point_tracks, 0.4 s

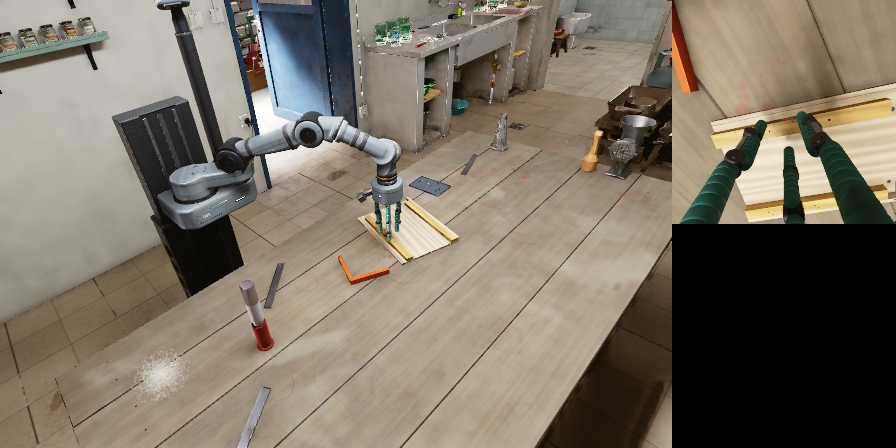R 182 24 1384, 10 81 58, -82 -25 51, 49. Base. Camera 1657, -10 -81 -58
0: (386.7, 200.6, 1.315)
1: (396.8, 232.6, 1.366)
2: (378.9, 227.3, 1.402)
base: (0.000, 0.000, 0.000)

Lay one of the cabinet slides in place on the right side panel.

0: (386.4, 195.4, 1.302)
1: (396.6, 227.9, 1.354)
2: (378.5, 222.7, 1.389)
